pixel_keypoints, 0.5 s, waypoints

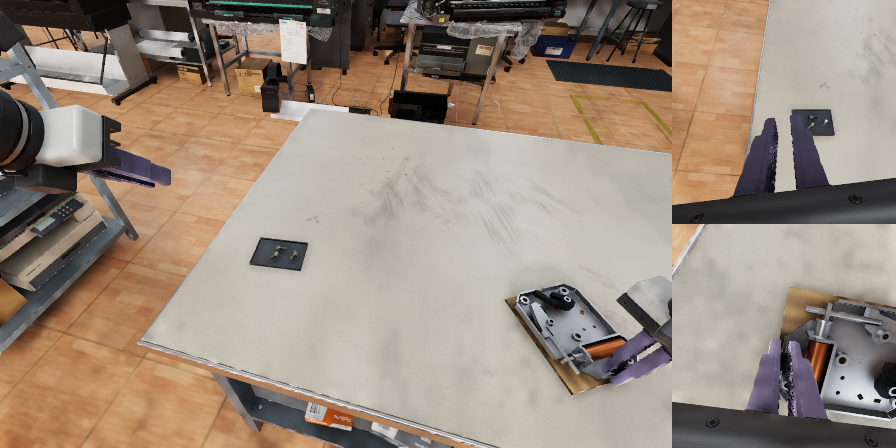R 444 234 517, 0 71 70, -27 -68 68, 8. L -257 -67 461, 21 8 98, 98 -8 -20, 15. Base. Camera 1326, 0 -71 -70

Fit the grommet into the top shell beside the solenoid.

R835672496785733502774715492 L234391500 B500500500
